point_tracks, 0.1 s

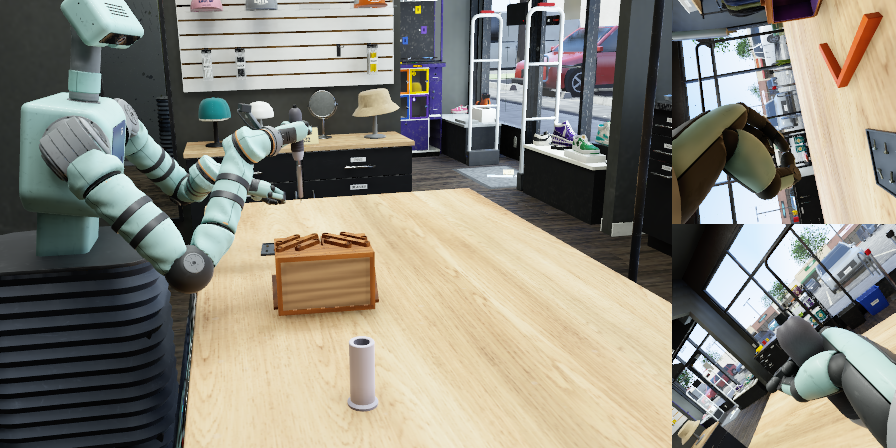R -88 -232 1509, 4 -33 94, 100 -5 -7, 0, tips 11 45 98, 17 27 97, 5 36 64. L -145 -54 1696, 58 39 71, -79 8 60, 0, tips 15 -31 90, 15 -48 92, 6 -37 60. Base. Camera 543, -3 -96 -27
0: (291.5, 133.2, 1.396)
1: (292.8, 122.9, 1.510)
2: (301.4, 122.4, 1.509)
3: (0.011, 0.045, 0.098)
4: (0.017, 0.027, 0.097)
5: (0.005, 0.036, 0.064)
10: (247.9, 182.0, 1.610)
11: (276.3, 202.4, 1.702)
12: (282.0, 201.7, 1.690)
13: (0.015, -0.031, 0.090)
14: (0.015, -0.048, 0.092)
15: (0.006, -0.037, 0.060)
base: (0.000, 0.000, 0.000)

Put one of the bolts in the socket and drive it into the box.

0: (294.0, 139.6, 1.362)
1: (300.4, 129.8, 1.476)
2: (309.1, 129.5, 1.473)
3: (0.019, 0.059, 0.091)
4: (0.019, 0.016, 0.089)
5: (0.005, 0.036, 0.062)
10: (250.4, 181.7, 1.621)
11: (274.5, 207.1, 1.711)
12: (280.7, 206.0, 1.701)
15: (0.005, -0.037, 0.062)
